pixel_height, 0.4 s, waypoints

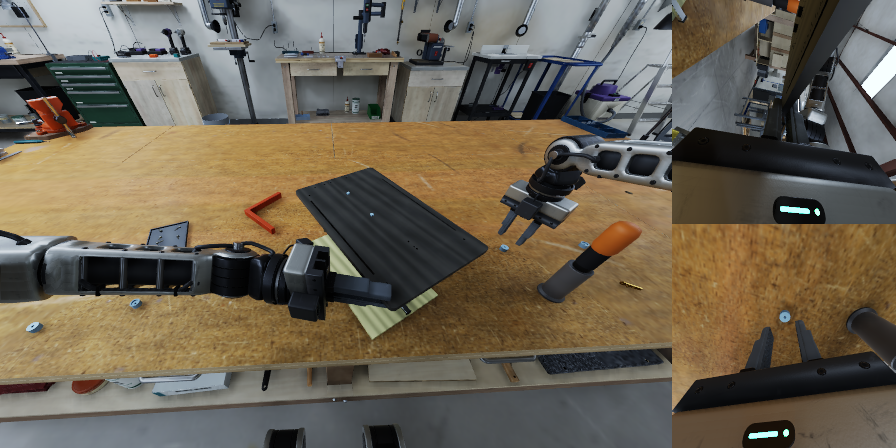R 431 386 388, 0 100 0, 54 0 -84, 32. L 60 270 158, 98 0 -18, 0 -100 0, 8. Base. Head -2 42. Camera 441, 0 67 74, 100 0 0

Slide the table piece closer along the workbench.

R512234056 L382302171500501500492 E500500
